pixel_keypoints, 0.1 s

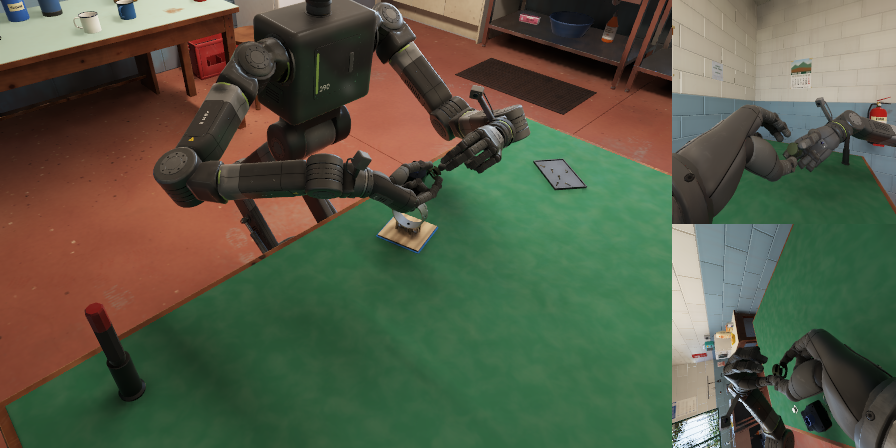R 190 -100 986, 77 -50 41, 55 84 -1, 8, tips 15 31 124, 15 65 125, 6 44 67, -10 42 60, -21 40 54. L 220 -120 989, -81 59 -3, -1 3 100, 33, tips 15 -23 124, 23 -71 125, 6 -71 125, -10 -40 66, -21 -39 60. Base. Camera 835, 0 -77 -64

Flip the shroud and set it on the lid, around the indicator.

R551467500591418500597430500t501504499i500496499m500500500r500500500l500500500 L651363497600418501606412495t501500500i500500500m500500500r500500500l500500500 B500500500
